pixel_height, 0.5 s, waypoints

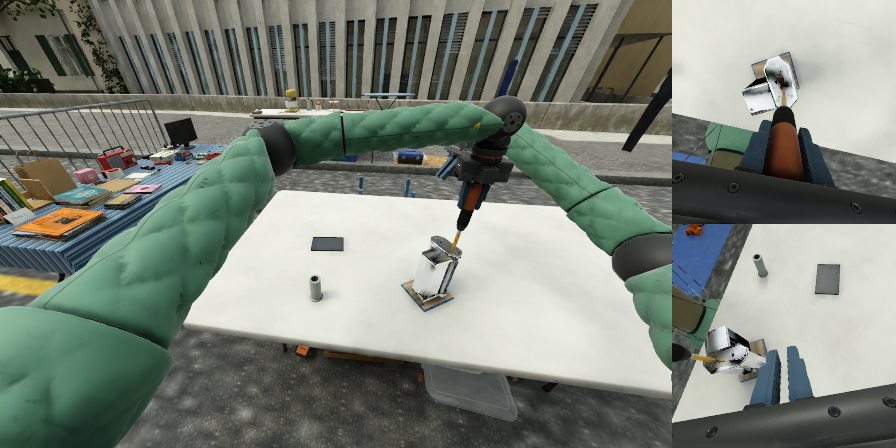R 356 291 716, -59 79 -18, -29 0 96, 10. L 354 295 524, 1 100 0, 99 -1 -11, 29. Base. Camera 667, 0 56 83, 100 1 0

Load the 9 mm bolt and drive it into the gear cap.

R441174376500500499501 L468205366500500500471 B500500500
